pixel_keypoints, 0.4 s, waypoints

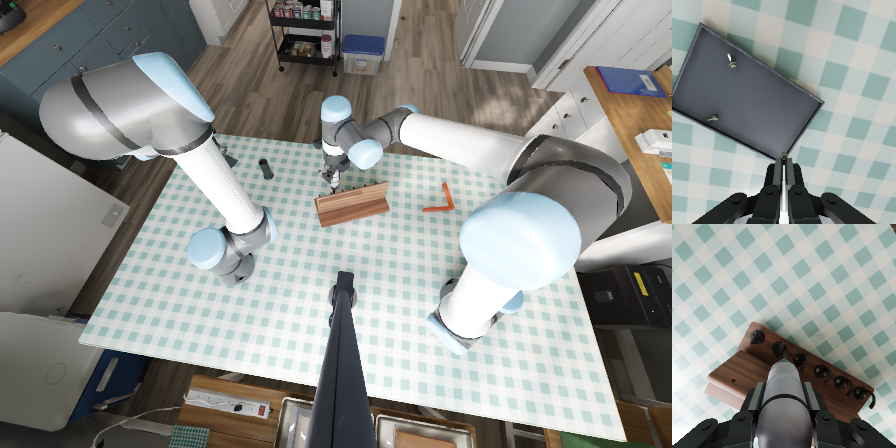R -6 -177 822, -2 41 91, 71 -64 30, 35. L -511 -274 987, 6 48 88, 99 -10 -1, 2. Camera 842, 0 -42 -91

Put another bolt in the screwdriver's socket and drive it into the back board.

R498394505493433506502422502 L377372457397408452395408456
